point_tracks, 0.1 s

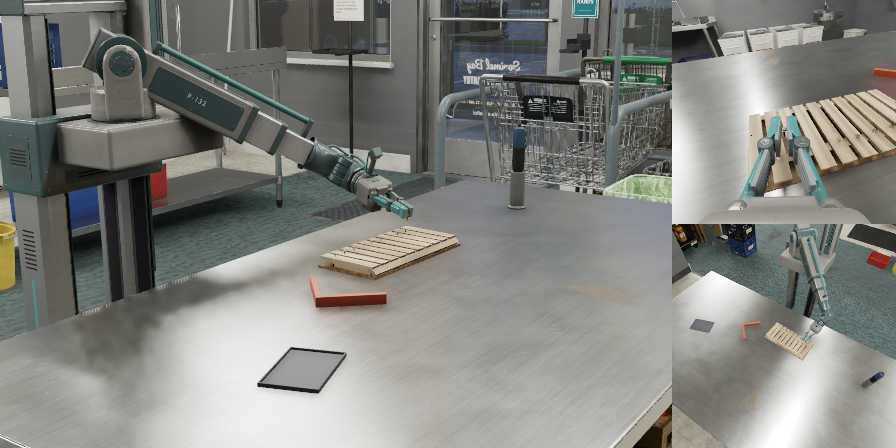R 155 -31 2126, 60 43 -67, -79 20 -59, 6. Base. Camera 578, -1 -97 -25
0: (370.2, 187.9, 2.206)
1: (407.9, 208.3, 2.133)
2: (399.2, 210.4, 2.118)
base: (0.000, 0.000, 0.000)

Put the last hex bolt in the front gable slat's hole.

0: (374.2, 195.3, 2.251)
1: (411.9, 212.1, 2.175)
2: (403.7, 213.9, 2.160)
